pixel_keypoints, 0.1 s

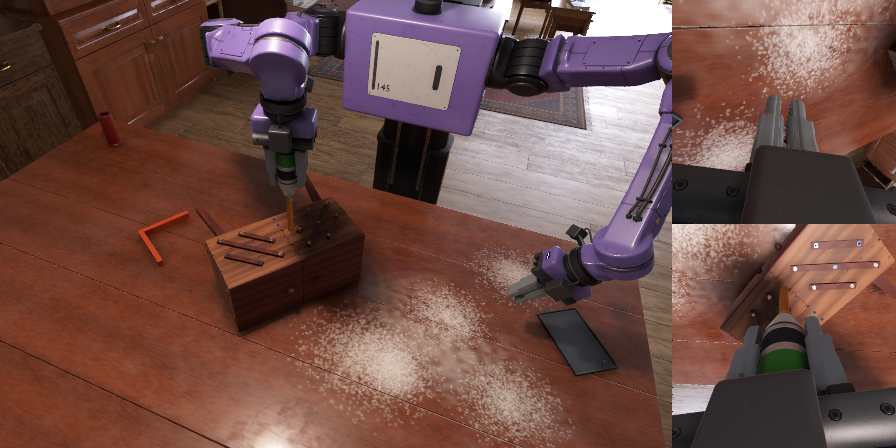R -83 -82 724, -3 73 68, -99 -10 6, 37. L 362 137 835, -49 45 75, -74 -67 -9, 8. Base. Camera 785, 3 -72 -69

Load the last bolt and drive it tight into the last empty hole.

R431348492449443493422439492 L758591494703621501716642488 B500500500
